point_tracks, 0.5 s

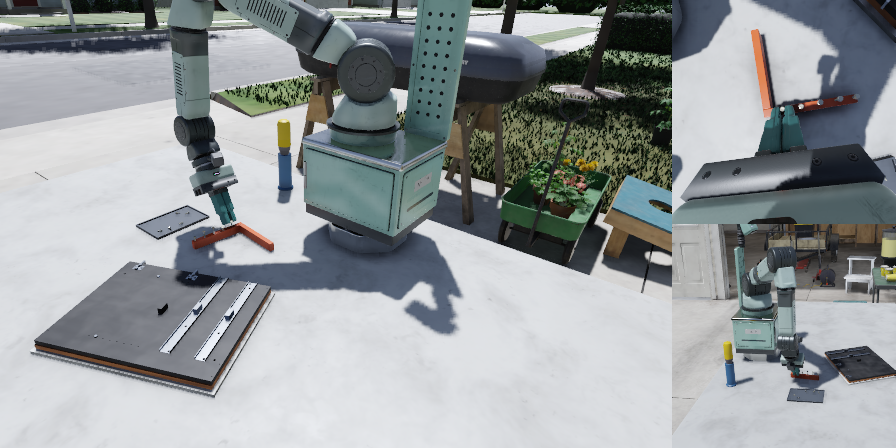R -260 -13 1021, 32 94 11, -71 32 -63, 6. Camera 527, 3 -88 -48
0: (209.3, 170.0, 1.008)
1: (231.7, 215.8, 1.029)
2: (222.4, 219.1, 1.013)

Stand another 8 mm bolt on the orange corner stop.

0: (208.6, 171.8, 1.009)
1: (231.0, 217.5, 1.030)
2: (222.5, 220.6, 1.016)
